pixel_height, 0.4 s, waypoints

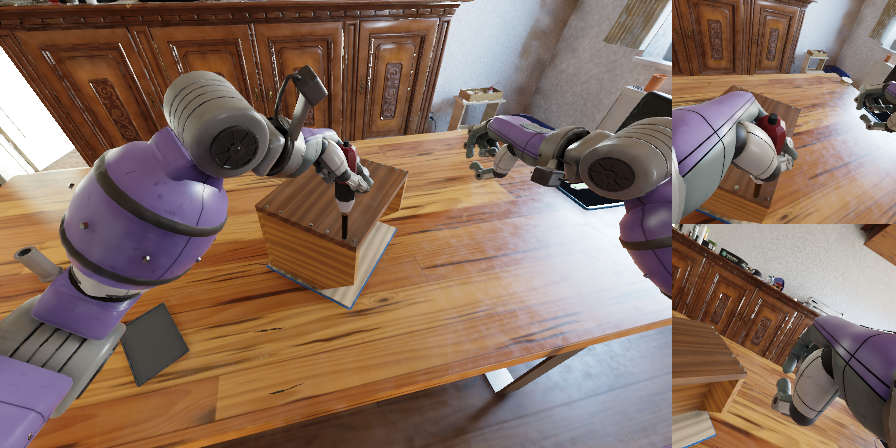R 247 257 434, -23 85 48, -18 -52 84, 1, tips 18 35 107, 18 59 108, 6 43 74, -10 40 66. L 40 232 331, 70 71 -1, 4 -5 -100, 0, tips 14 -42 122, 23 -46 124, 6 -48 123, -10 -44 55. Base. Head -12 44. Camera 560, 0 69 72, 100 0 0

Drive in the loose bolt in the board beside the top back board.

R468162302500500500501t500501499i501500500m500500500r500500500 L361186323500500499500t506474488i494518490m499514491r500501501 B501500500
